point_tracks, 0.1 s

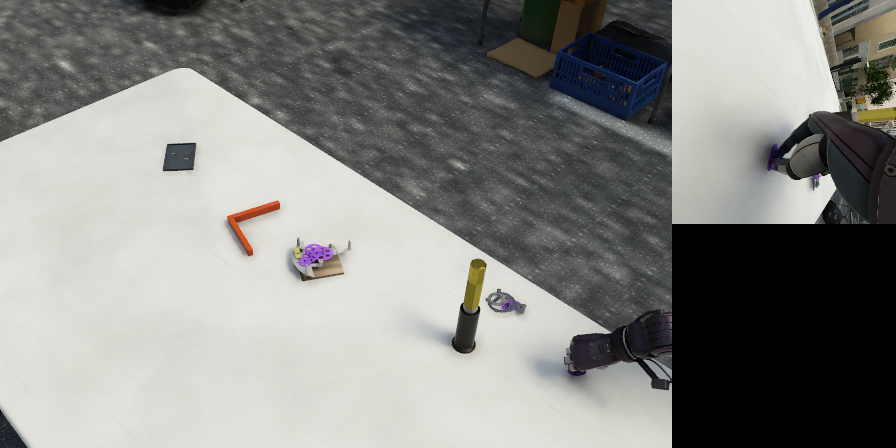R 464 274 1417, -2 36 93, -99 9 -6, 0, tips 12 32 105, 14 47 106, 5 37 59, -8 34 52, -18 34 47. Base. Camera 1164, 1 -75 -66
0: (598.9, 353.4, 1.305)
1: (581.6, 365.2, 1.418)
2: (571.5, 366.3, 1.416)
3: (0.012, 0.032, 0.105)
4: (0.014, 0.047, 0.106)
5: (0.005, 0.037, 0.059)
6: (-0.008, 0.034, 0.052)
7: (-0.018, 0.034, 0.047)
base: (0.000, 0.000, 0.000)

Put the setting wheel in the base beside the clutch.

0: (595.2, 341.4, 1.312)
1: (581.8, 363.8, 1.416)
2: (571.5, 364.6, 1.415)
3: (0.013, 0.037, 0.103)
4: (0.014, 0.043, 0.104)
5: (0.005, 0.037, 0.058)
6: (-0.008, 0.035, 0.052)
